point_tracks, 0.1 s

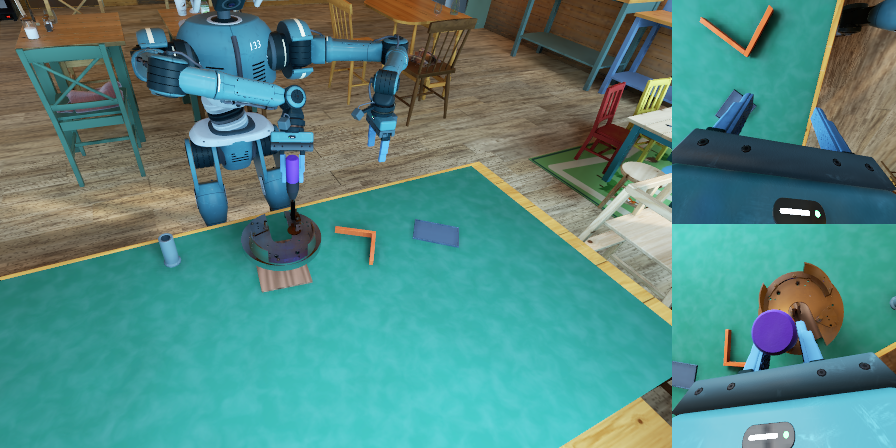R -117 -122 1067, 0 99 10, -99 1 -10, 35. L 123 -226 1212, -6 75 66, -29 -64 71, 81. Base. Camera 876, 6 -75 -66
0: (291.1, 131.8, 1.055)
1: (301.7, 177.4, 1.070)
2: (281.3, 177.4, 1.064)
10: (380.8, 112.0, 1.133)
11: (369.7, 140.6, 1.248)
12: (381.7, 157.6, 1.176)
base: (0.000, 0.000, 0.000)

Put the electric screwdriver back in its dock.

0: (290.9, 124.9, 1.042)
1: (295.3, 171.2, 1.055)
2: (287.5, 171.2, 1.053)
10: (380.8, 112.1, 1.133)
11: (369.7, 140.6, 1.247)
12: (381.7, 157.7, 1.176)
